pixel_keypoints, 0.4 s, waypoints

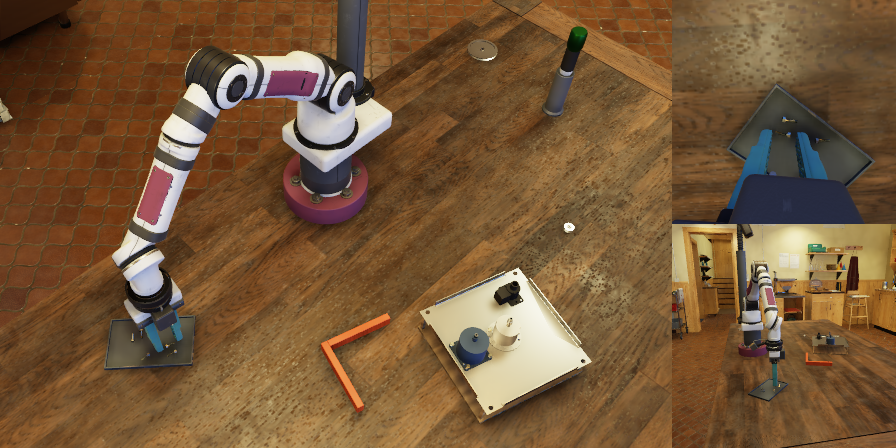R -288 196 1222, -2 61 79, -80 46 -37, 25. Camera 1880, 2 -61 -79

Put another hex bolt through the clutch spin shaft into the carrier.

R321621507345665506321684507
